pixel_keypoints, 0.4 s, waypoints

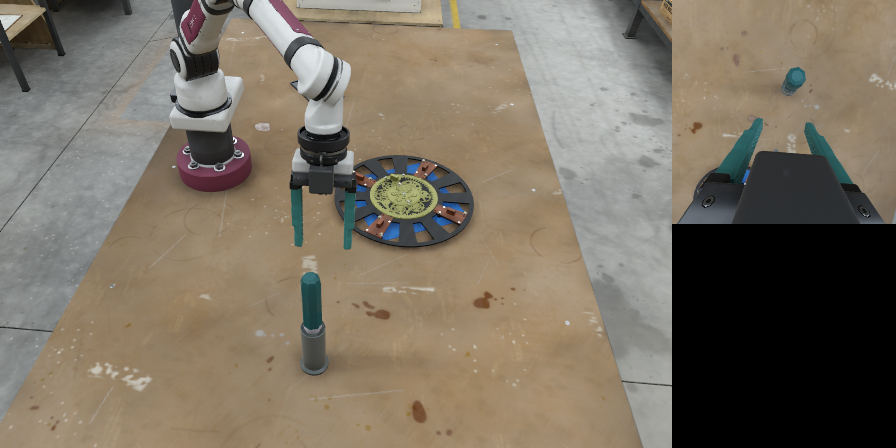R -19 22 813, -2 85 53, -100 -6 6, 62. Camera 1563, 0 -72 -69

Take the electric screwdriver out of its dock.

R476415465503538447447533447
